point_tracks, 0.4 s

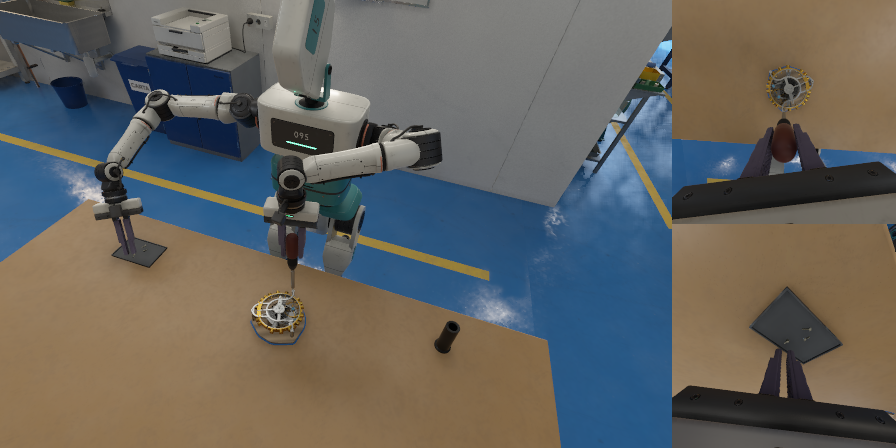R -682 87 1174, 10 96 25, 94 -18 28, 10. L -118 75 961, -7 73 68, -99 -12 2, 35. Base. Camera 954, 7 -73 -68
0: (119.5, 214.3, 1.144)
1: (123.8, 250.3, 1.170)
2: (133.8, 248.5, 1.178)
10: (290.9, 218.0, 0.879)
11: (281.4, 249.4, 0.962)
12: (301.5, 251.9, 0.960)
base: (0.000, 0.000, 0.000)

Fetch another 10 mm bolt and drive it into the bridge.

0: (120.3, 216.1, 1.148)
1: (124.6, 251.9, 1.174)
2: (134.5, 250.1, 1.183)
10: (291.0, 217.6, 0.878)
11: (283.3, 249.3, 0.961)
12: (299.8, 251.3, 0.960)
